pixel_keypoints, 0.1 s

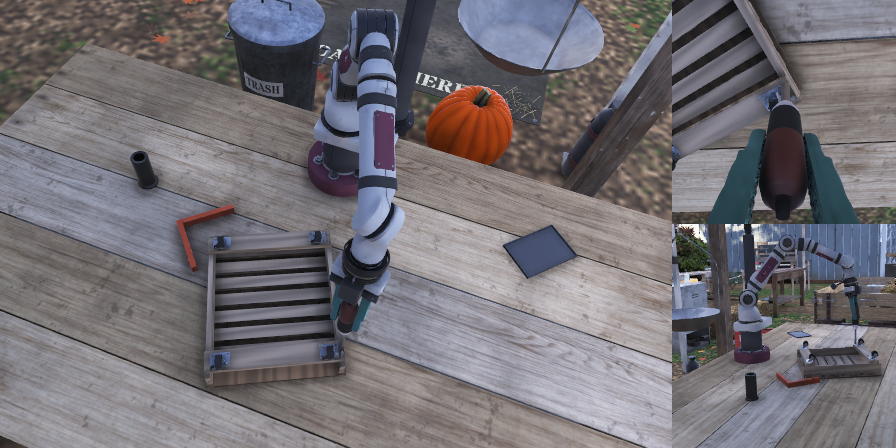R 18 159 847, -16 68 72, 88 43 -21, 30. Camera 986, 7 -56 -83

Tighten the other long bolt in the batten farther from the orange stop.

R523576501505634497514643505
